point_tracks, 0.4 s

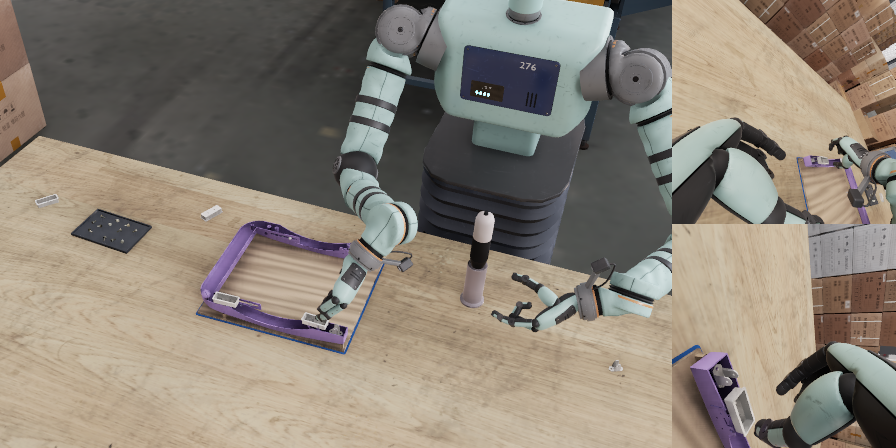R -22 154 1432, -56 49 66, -32 61 -73, 18, tips 13 18 104, 13 60 105, 5 36 62. L 296 125 1347, -80 -38 46, 52 -83 22, 42, tips 13 -2 105, 13 -76 105, 5 -37 63. Base. Camera 1132, 1 -77 -64
0: (361.3, 277.9, 1.352)
1: (326.4, 300.1, 1.445)
2: (319.6, 314.2, 1.418)
3: (0.013, 0.018, 0.104)
4: (0.013, 0.060, 0.105)
5: (0.005, 0.036, 0.062)
10: (572.2, 326.3, 1.292)
11: (515.0, 280.5, 1.354)
12: (498.2, 310.9, 1.340)
13: (0.013, -0.002, 0.105)
14: (0.013, -0.076, 0.105)
15: (0.005, -0.037, 0.063)
base: (0.000, 0.000, 0.000)

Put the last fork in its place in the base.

0: (361.6, 277.6, 1.350)
1: (326.6, 299.9, 1.444)
2: (319.8, 313.9, 1.416)
4: (0.013, 0.060, 0.106)
10: (572.3, 325.9, 1.292)
11: (514.4, 281.4, 1.353)
12: (498.8, 309.8, 1.340)
13: (0.013, -0.006, 0.105)
14: (0.013, -0.070, 0.105)
15: (0.005, -0.037, 0.062)
